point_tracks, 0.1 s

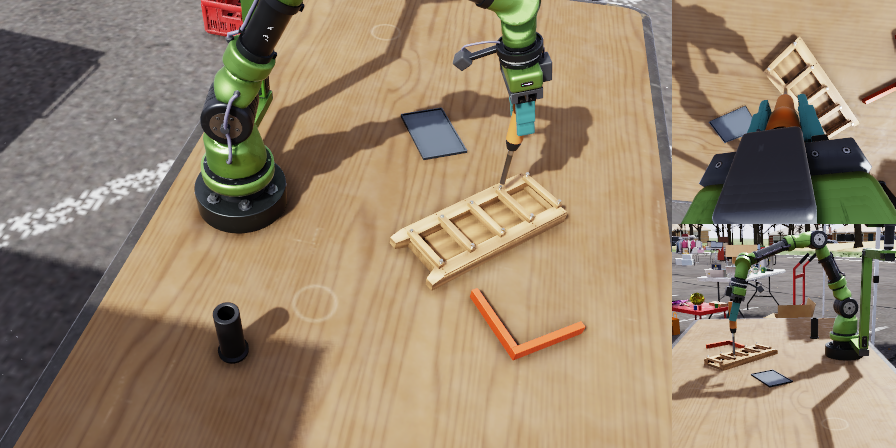R 315 -178 1091, 24 65 72, 2 74 -67, 39. Camera 888, 1 -67 -74
0: (519.1, 58.3, 1.005)
1: (517.6, 106.8, 1.111)
2: (525.1, 128.7, 1.072)

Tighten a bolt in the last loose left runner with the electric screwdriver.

0: (518.8, 58.4, 1.005)
1: (517.9, 108.6, 1.108)
2: (524.2, 126.8, 1.075)
